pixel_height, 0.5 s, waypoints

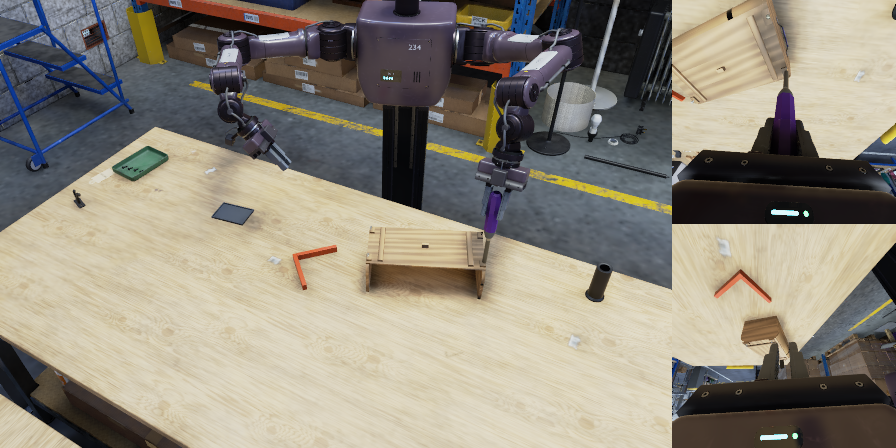R -181 926 1334, 63 76 -17, 26 0 97, 14. L 337 901 1065, -18 93 -32, 86 0 -50, 28. Base. Camera 1189, -3 65 76, 100 4 0

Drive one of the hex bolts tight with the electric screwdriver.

R284163263500500500500 L491213283500500500472 B500500500
